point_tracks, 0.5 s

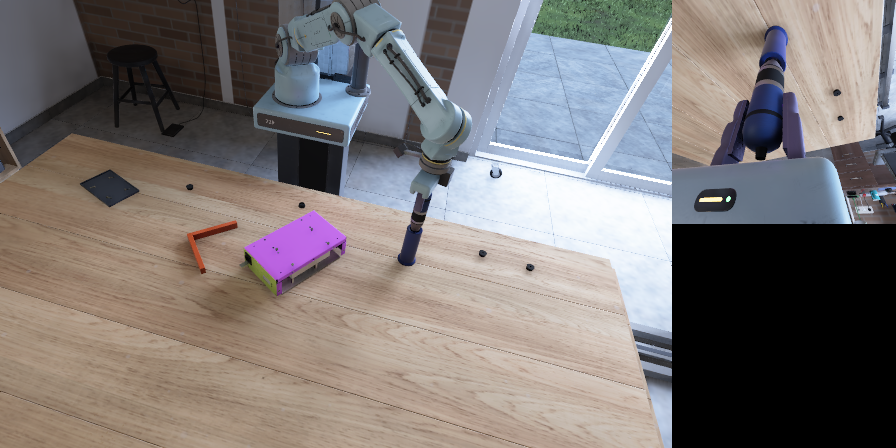R 209 -62 996, -8 72 68, 51 -56 65, 34. Base. Camera 825, 7 -72 -69
0: (436.3, 153.6, 0.914)
1: (419.8, 202.5, 0.979)
2: (428.3, 190.6, 1.014)
base: (0.000, 0.000, 0.000)

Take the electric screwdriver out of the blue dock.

0: (442.3, 132.8, 0.879)
1: (427.4, 181.2, 0.955)
2: (430.6, 176.8, 0.968)
